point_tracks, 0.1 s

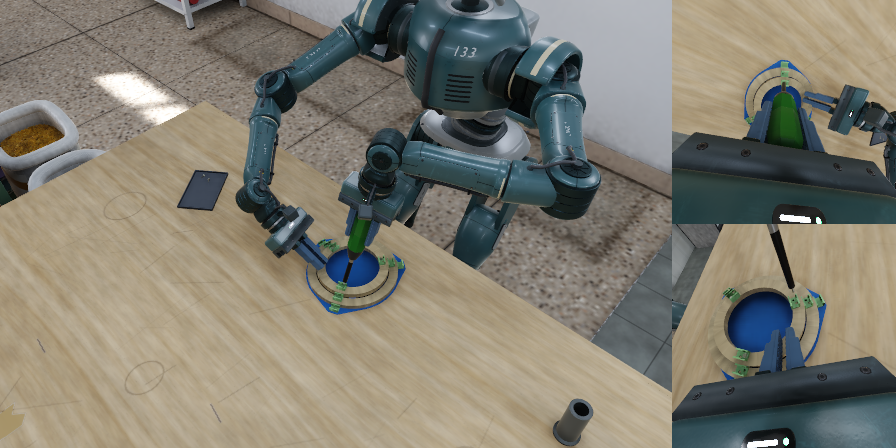R -36 85 1245, 69 70 18, -49 64 -60, 7. L 47 20 1097, -19 70 69, -86 -46 23, 33. Base. Camera 1759, -3 -70 -72
0: (281.0, 223.5, 1.224)
1: (321.9, 256.9, 1.253)
2: (315.8, 265.1, 1.237)
10: (373.5, 187.8, 1.014)
11: (347.2, 226.8, 1.103)
12: (370.6, 239.4, 1.091)
base: (0.000, 0.000, 0.000)

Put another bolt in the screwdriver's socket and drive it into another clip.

0: (281.1, 223.3, 1.223)
1: (322.3, 256.5, 1.254)
2: (315.8, 265.2, 1.237)
10: (373.7, 188.0, 1.018)
11: (354.6, 230.7, 1.103)
12: (363.4, 235.4, 1.098)
